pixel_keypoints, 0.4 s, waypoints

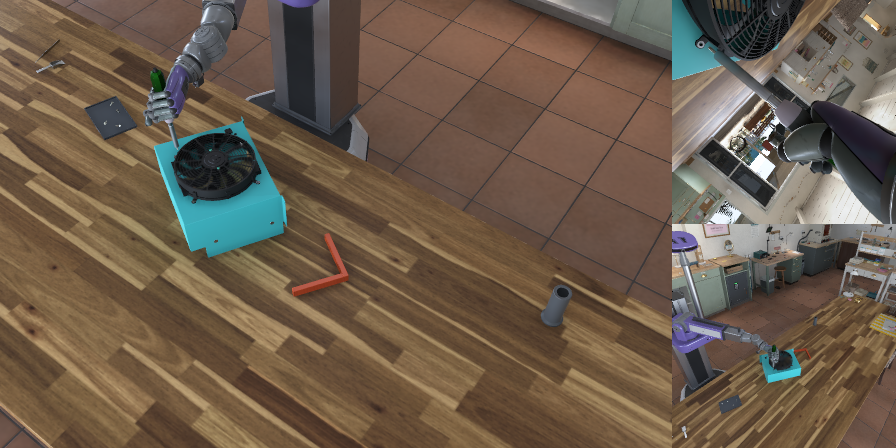R -434 -242 1562, -93 35 -11, 36 81 -47, 0, tips 36 64 103, 19 32 74, 5 29 74, -8 26 69, -19 29 64. Base. Camera 1344, 0 -63 -77

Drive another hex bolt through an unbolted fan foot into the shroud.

R355314505301335504303345504t499500500i501499498r499500500l502500493 B500500500
